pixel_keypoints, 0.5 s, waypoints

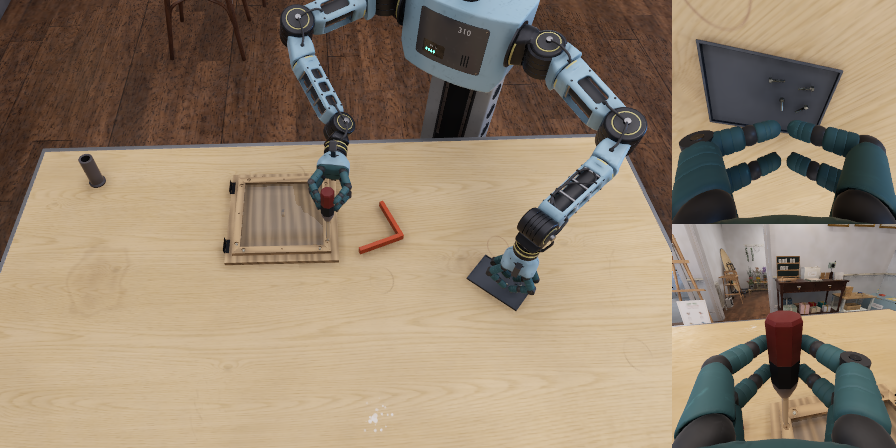R -19 -54 1319, -13 89 -43, -99 -11 7, 25, tips 18 -20 131, 19 21 130, -19 21 130, -19 -20 131. L 435 156 1364, -7 68 73, 87 40 -29, 5, tips 19 10 109, 19 -11 109, -19 -10 109, -19 10 109. Base. Camera 1995, 1 -59 -81

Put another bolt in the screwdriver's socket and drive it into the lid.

R497409509497471509485469509t500525489i499462477m500461476r501537479 L685545501675594500663586501i500500500m500500500r500500500 B500500500
